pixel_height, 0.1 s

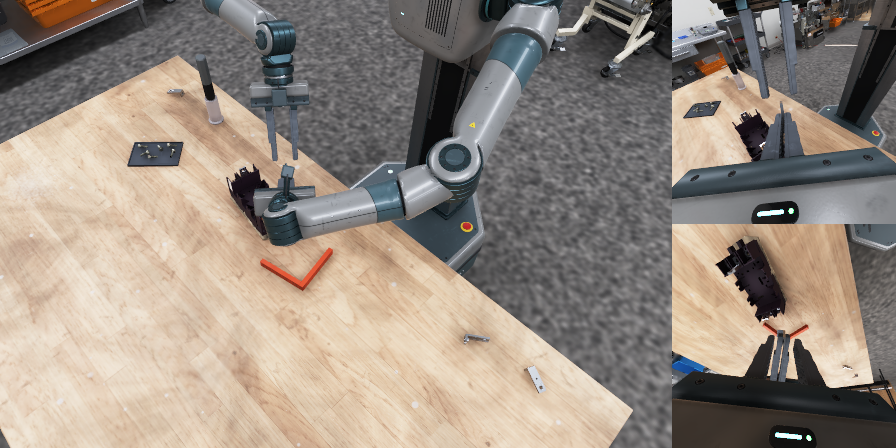R -121 854 824, 3 88 -48, 100 0 7, 36. L -118 898 788, -6 48 87, 100 0 7, 4. Base. Camera 1083, 0 81 59, 100 0 0

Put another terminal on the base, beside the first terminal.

R284156226499500500500 L286177185500500500496 B500500500
